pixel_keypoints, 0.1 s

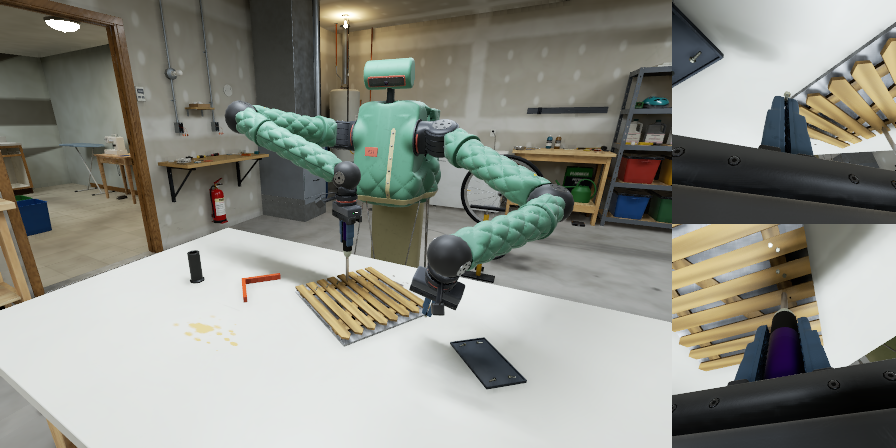R 34 53 1047, 2 95 31, -45 -27 85, 29. L 232 216 819, -1 72 69, -87 -35 35, 2. Base. Camera 539, 0 -95 -31

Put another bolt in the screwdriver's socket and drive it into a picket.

R509471501512528505507521497 L594584509579616520588628511 B500500500
